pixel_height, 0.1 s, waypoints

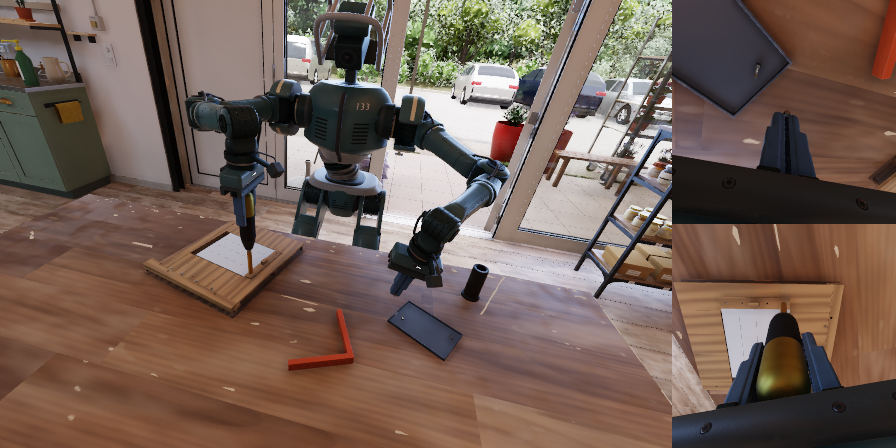R -176 356 609, -1 100 0, -22 0 -98, 36. L 189 500 555, -23 97 12, -96 -25 13, 2. Base. Camera 563, 4 51 86, 100 -8 0

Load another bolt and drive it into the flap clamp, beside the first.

R245217203500500500464 L383278074497541524498 B500500500
